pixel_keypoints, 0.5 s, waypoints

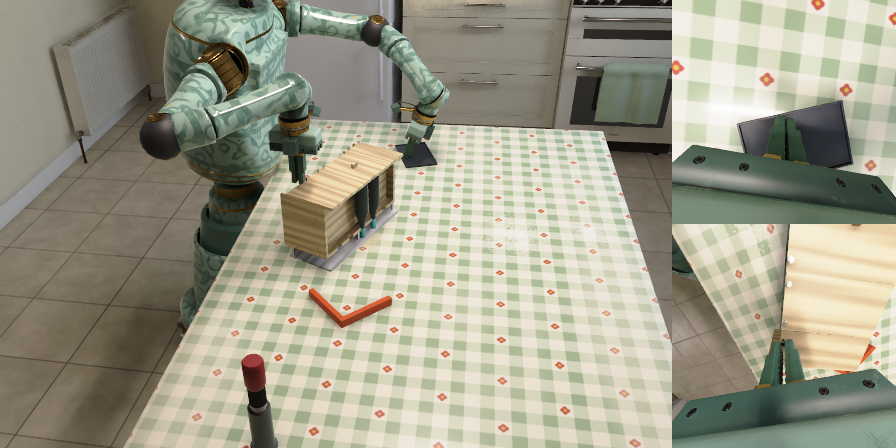R -87 -109 1594, 4 84 54, 96 12 -26, 6. L 213 -212 2078, -29 75 59, 28 -52 80, 2. Base. Camera 1723, -4 -84 -54

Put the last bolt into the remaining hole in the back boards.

R458358501456428501468430500 L584338498570387496568390499 B500500500
